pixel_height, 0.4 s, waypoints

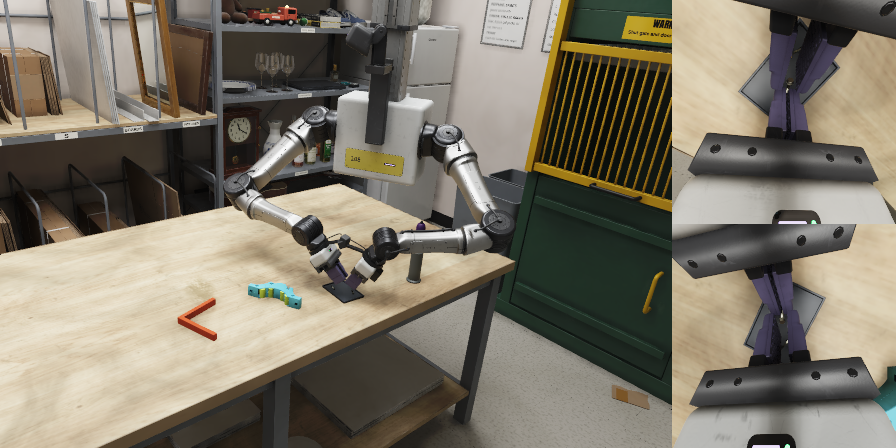R 66 781 1429, 62 75 -23, -34 0 -94, 12. L 105 788 1415, -47 86 18, 35 -1 94, 2. Base. Camera 834, 3 39 92, 100 -7 0

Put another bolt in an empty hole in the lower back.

R339276053500500500488 L352281046500500500515 B500500500
